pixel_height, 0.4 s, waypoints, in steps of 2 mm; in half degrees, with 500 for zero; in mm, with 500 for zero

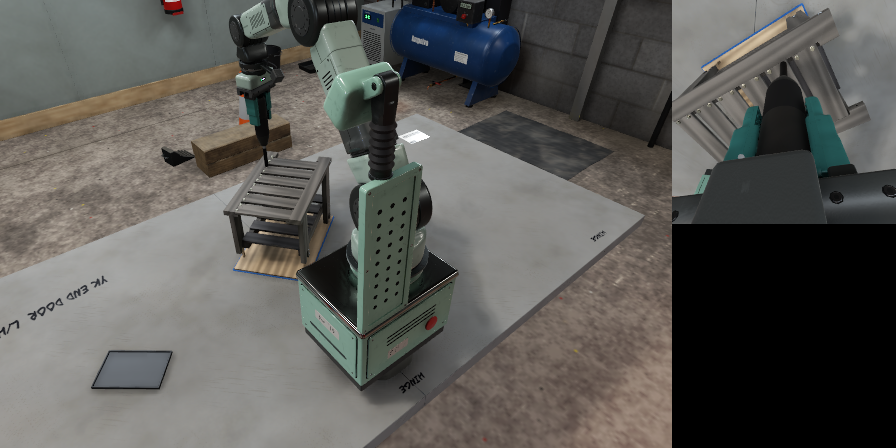R -210 528 1142, 0 100 -1, 53 0 85, 37. Camera 1644, -1 61 79, 100 2 0

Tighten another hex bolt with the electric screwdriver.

R260118556501500500490
